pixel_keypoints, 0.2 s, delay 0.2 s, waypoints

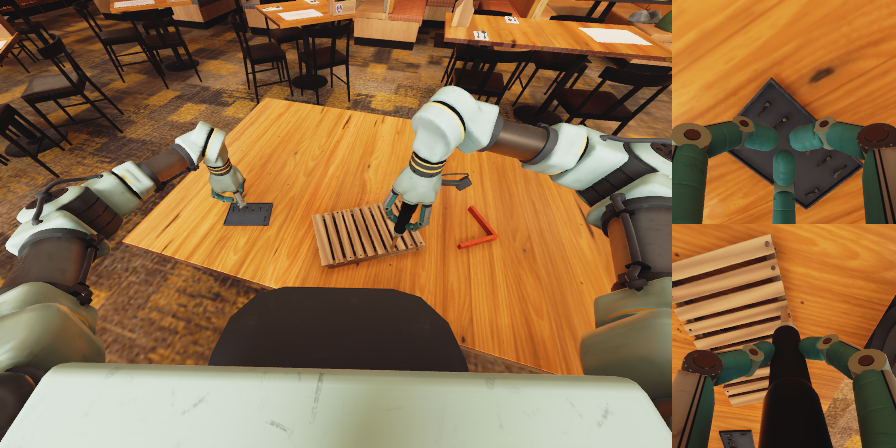R 160 -14 533, -3 60 80, -52 67 -52, 22, tips 0 -17 146, 20 11 147, -16 8 147. L -328 -78 741, -9 50 86, 29 -81 50, 12, tips 0 14 132, 12 -7 133, -12 -7 133. Base. Camera 601, 0 -58 -81

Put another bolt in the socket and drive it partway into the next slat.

R581435510568486501563497515t502518490i471484480m525489485 L389427501404456504397471497t500499500i500500500m500500500 B500500500
